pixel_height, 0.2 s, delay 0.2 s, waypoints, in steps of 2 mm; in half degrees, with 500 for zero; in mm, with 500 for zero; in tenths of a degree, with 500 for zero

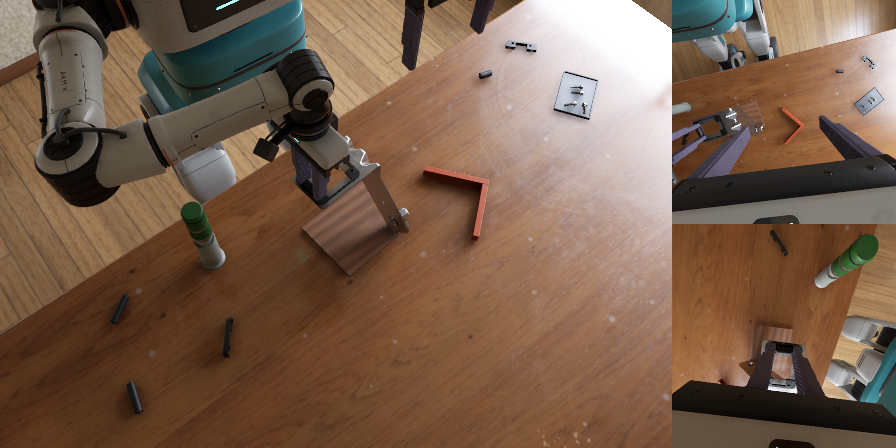R -42 869 525, 0 100 1, -67 -1 75, 31. L 170 731 704, 0 100 0, 83 0 56, 128. Base. Camera 1828, 0 89 46, 100 0 0

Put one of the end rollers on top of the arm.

R312183479500500500507 L443041548500501500500 B500500500
